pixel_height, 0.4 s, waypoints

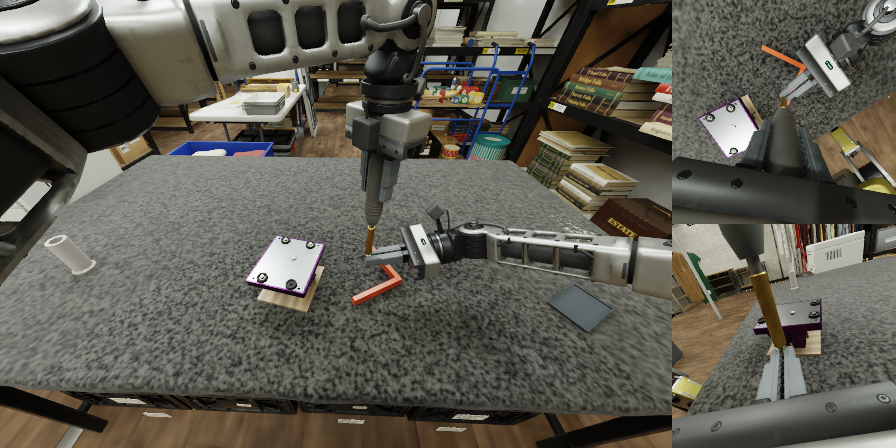R 76 364 328, -98 21 -2, -2 1 100, 4. L 66 193 327, 1 100 1, 61 0 -79, 32. Base. Camera 471, 0 64 77, 100 0 0

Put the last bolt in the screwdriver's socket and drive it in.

R371256109500500501496 L375189274499502501469 B500500500
